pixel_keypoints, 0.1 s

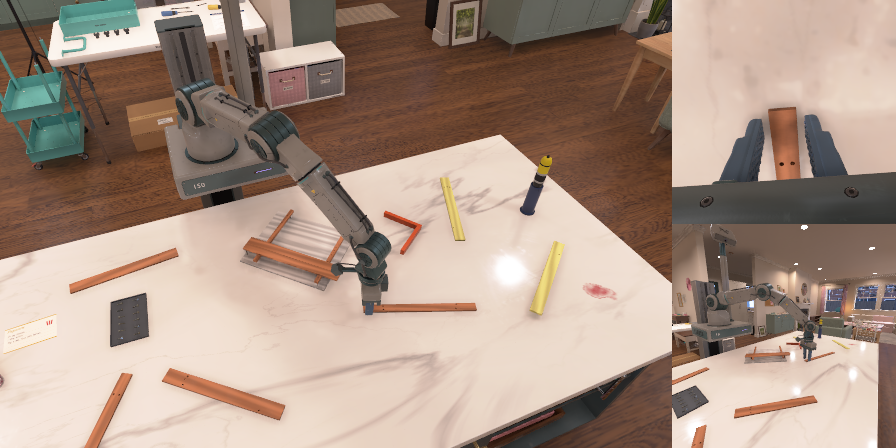R 89 219 1232, 0 71 71, -2 -71 71, 34. Base. Camera 1047, -1 -71 -70

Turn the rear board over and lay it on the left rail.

R533579505532633504531608504 B500500500
